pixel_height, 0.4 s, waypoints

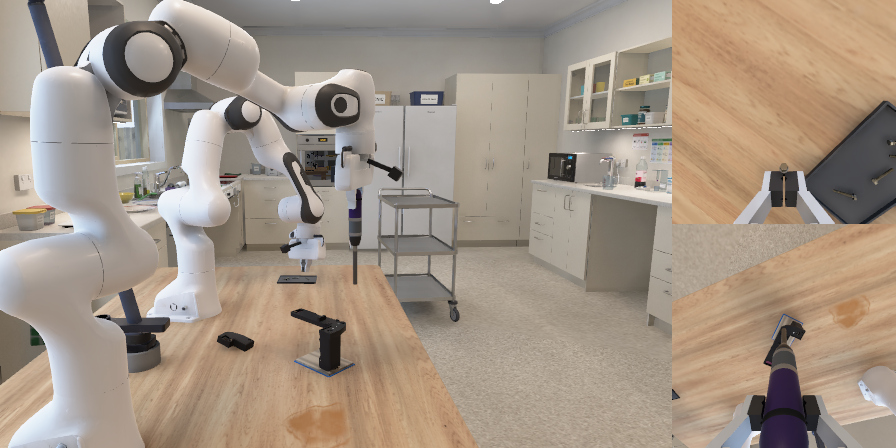R 43 130 1089, 0 100 0, -30 0 -95, 30. L -114 454 1730, -8 96 -26, -60 16 79, 2. Camera 524, 0 16 99, 100 0 0

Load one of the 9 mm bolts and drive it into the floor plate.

R354201394500500500470 L313273089471484517498
